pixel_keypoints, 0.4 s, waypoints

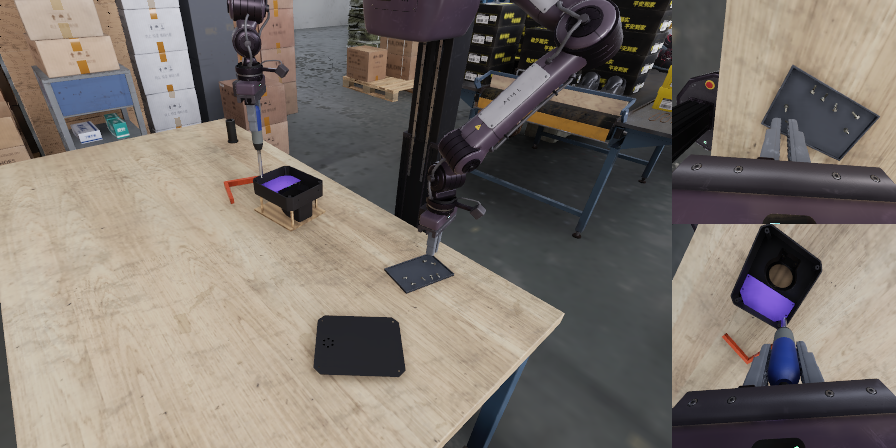R -220 -273 1035, -1 83 56, -10 56 -82, 30. L 246 63 968, -1 83 56, -63 43 -64, 8. Base. Camera 1394, 1 -83 -55

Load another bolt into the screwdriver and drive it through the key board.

R414281499421348488419352512 L601480504591544501597533506 B500500500
